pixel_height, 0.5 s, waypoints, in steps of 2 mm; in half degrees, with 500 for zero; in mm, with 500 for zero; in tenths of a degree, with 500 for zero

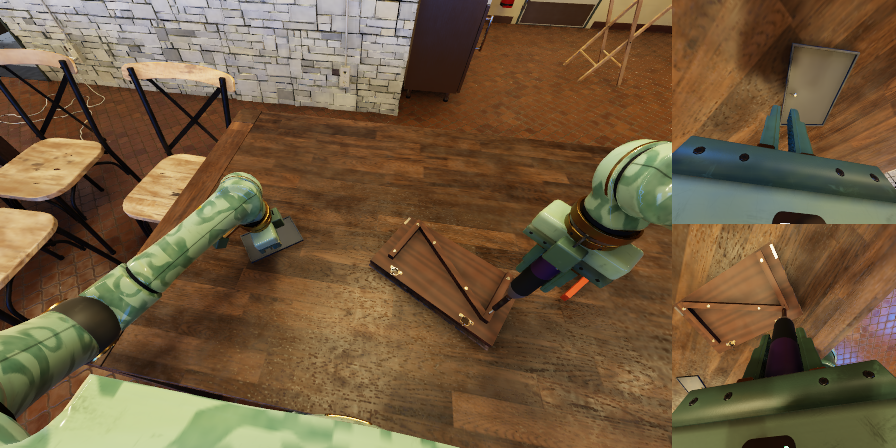R 326 410 210, -1 100 0, 58 0 -81, 33. L -151 570 383, 10 97 21, -40 -16 91, 12. Base. Camera 1395, 0 79 61, 100 0 0

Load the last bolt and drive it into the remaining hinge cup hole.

R536273493500500500490 L273240404494572518500 B500500500
